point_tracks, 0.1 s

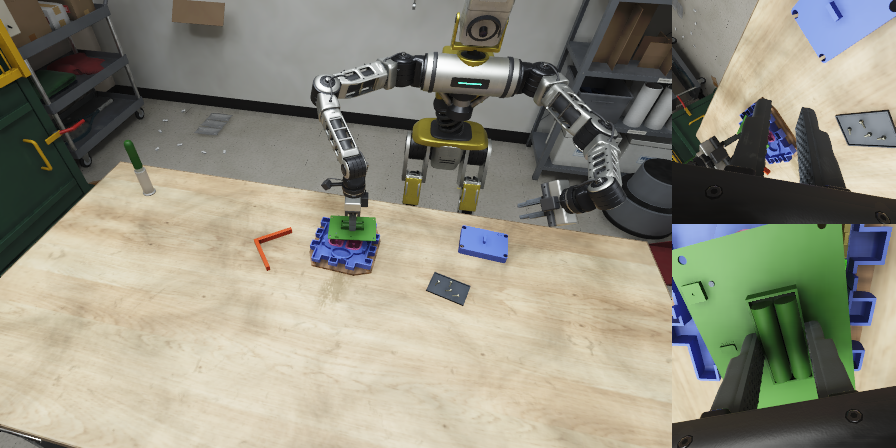R 53 -3 1257, 1 75 66, 7 -66 75, 33. L 514 -36 1076, -48 16 86, 12 99 -12, 21. Base. Camera 983, 0 -71 -71
0: (352.5, 191.6, 1.178)
1: (351.4, 227.5, 1.237)
2: (352.1, 216.6, 1.277)
10: (566.9, 200.5, 0.973)
11: (524.8, 217.1, 1.074)
12: (522.1, 202.4, 1.079)
base: (0.000, 0.000, 0.000)

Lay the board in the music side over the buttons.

0: (349.0, 194.6, 1.181)
1: (346.7, 228.0, 1.249)
2: (349.6, 218.9, 1.279)
10: (566.8, 200.9, 0.973)
11: (524.7, 217.4, 1.075)
12: (522.1, 202.7, 1.079)
